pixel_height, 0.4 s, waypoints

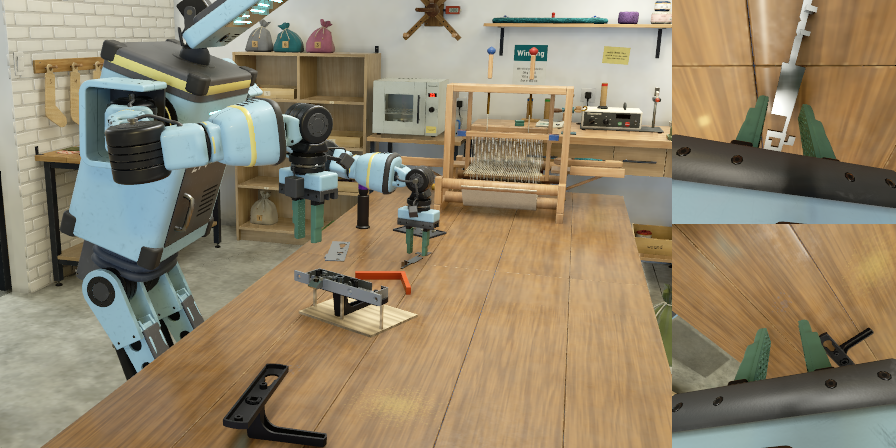R -49 370 1395, 0 100 0, 72 0 -69, 33. L 239 609 2124, 0 100 0, -86 0 50, 35. Base. Camera 637, 0 24 97, 100 -1 0

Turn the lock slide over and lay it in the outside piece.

R307233267 L416254013499499500500 B500500500
